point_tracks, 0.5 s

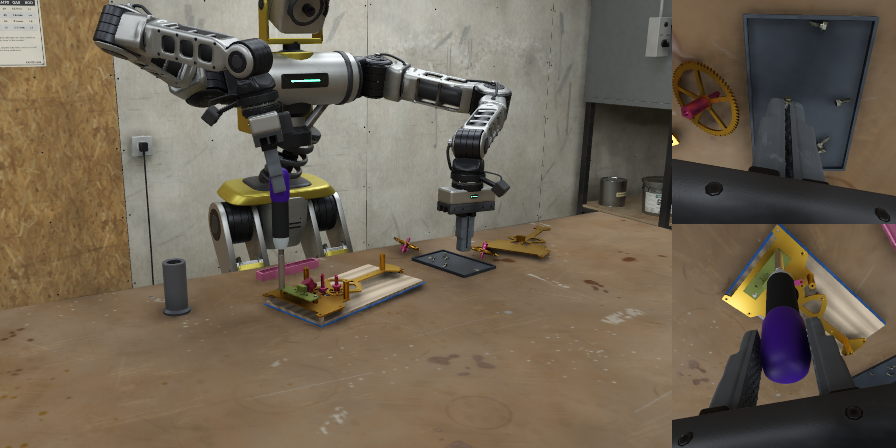R -98 -69 1177, 20 94 26, -14 -23 96, 34. L 264 43 1439, -2 97 24, -90 9 -43, 2. Base. Camera 450, -1 -97 -25
0: (260.5, 111.9, 1.146)
1: (277.9, 184.7, 1.151)
2: (275.8, 179.2, 1.203)
10: (466.2, 186.8, 1.411)
11: (458.4, 244.4, 1.434)
12: (467.1, 243.3, 1.444)
base: (0.000, 0.000, 0.000)

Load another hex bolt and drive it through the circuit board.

0: (259.4, 113.2, 1.145)
1: (277.8, 185.3, 1.156)
2: (276.1, 180.5, 1.198)
10: (465.7, 196.3, 1.414)
11: (458.8, 253.6, 1.438)
12: (467.8, 252.0, 1.449)
